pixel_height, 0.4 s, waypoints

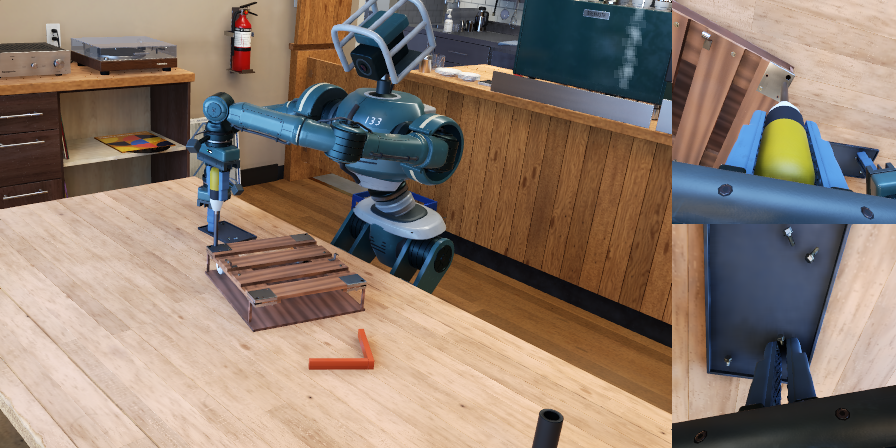R -286 788 1951, -1 100 0, -35 -1 -94, 7. L -237 589 1677, 1 100 0, -69 0 73, 35. Base. Camera 803, 3 36 93, 100 -8 0

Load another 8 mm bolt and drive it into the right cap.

R212225015500501500493 L217194208500500500465 B500500500
